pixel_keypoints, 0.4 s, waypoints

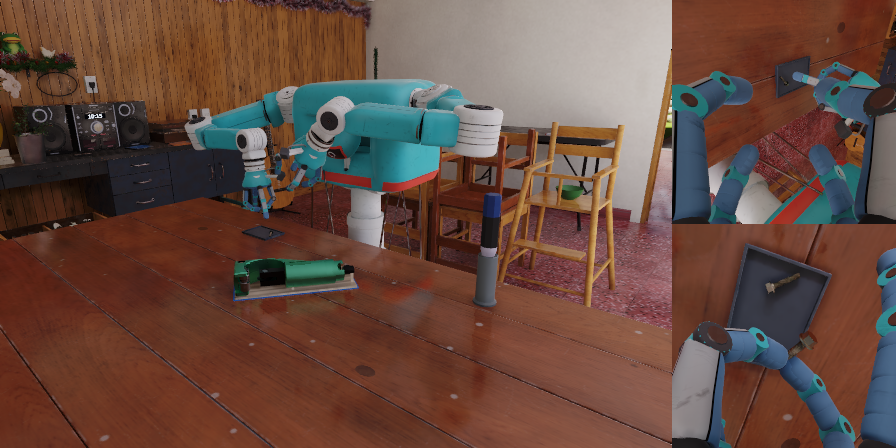R -229 -38 1402, 9 97 24, -93 17 -33, 0, tips 0 -6 110, 76 0 122, 0 6 110, -84 0 118. L -108 -116 1135, -51 55 66, -86 -40 -33, 58, tips 0 36 123, 35 0 123, 0 -35 123, -35 0 123. Base. Camera 1216, -2 -95 -30

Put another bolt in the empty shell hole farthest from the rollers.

R410414435427473417421476412t500503497i500500500m500493495r499500500 L479380500440417499470440501t500500500i500500500m500500500r500500500 B500500500
